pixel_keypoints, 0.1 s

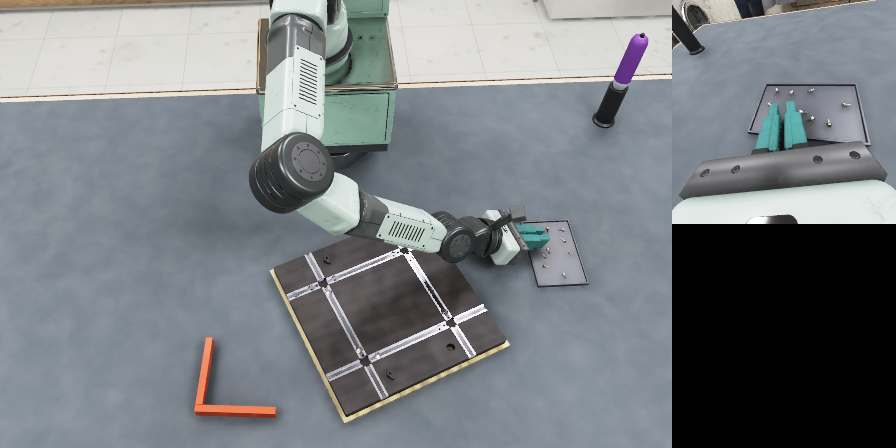R 387 27 1274, 86 2 50, 31 77 -56, 9. Camera 1071, 0 -58 -81

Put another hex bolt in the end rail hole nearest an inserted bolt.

R653519500695509501704530499
